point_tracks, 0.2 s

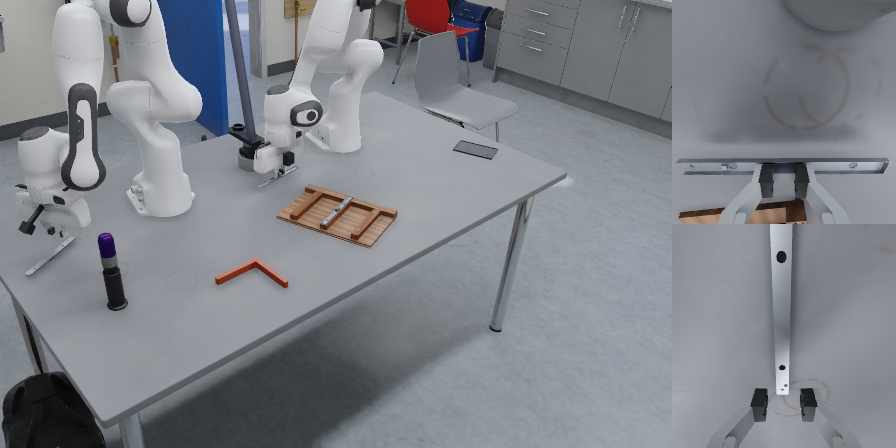R -738 19 1633, -4 84 53, -96 -19 22, 28. L -185 -168 2006, -4 84 54, 61 -41 68, 17. Camera 986, 4 -84 -54
0: (46.9, 190.7, 1.569)
1: (63.9, 232.1, 1.628)
2: (48.5, 228.6, 1.639)
10: (277.8, 137.5, 1.941)
11: (281.9, 169.3, 2.019)
12: (274.3, 173.3, 1.993)

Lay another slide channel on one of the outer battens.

0: (46.9, 190.6, 1.570)
1: (63.9, 232.0, 1.628)
2: (48.5, 228.6, 1.639)
10: (282.2, 134.2, 1.918)
11: (284.1, 167.2, 1.990)
12: (280.3, 169.6, 1.976)
